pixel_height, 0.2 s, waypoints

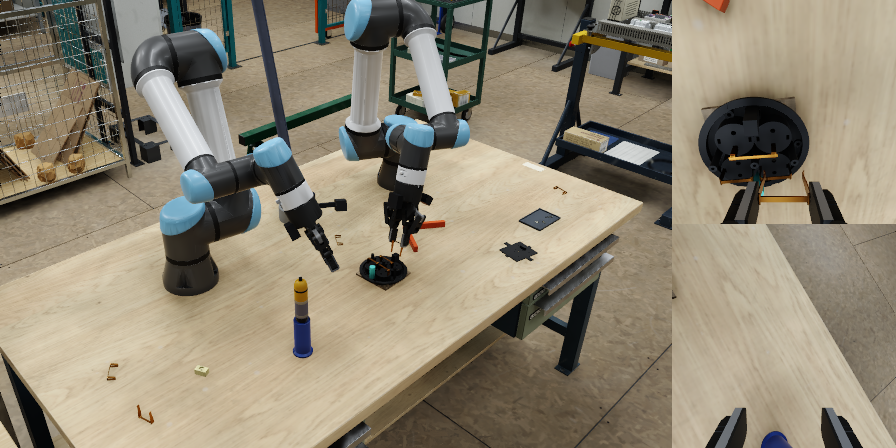R -15 850 1243, 45 87 -20, 20 -32 -93, 53. L 170 943 1487, -16 95 -26, 65 -10 -75, 35. Camera 1067, 0 52 85, 100 0 0

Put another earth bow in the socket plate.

R310259233488494515500 L397239107499496496491
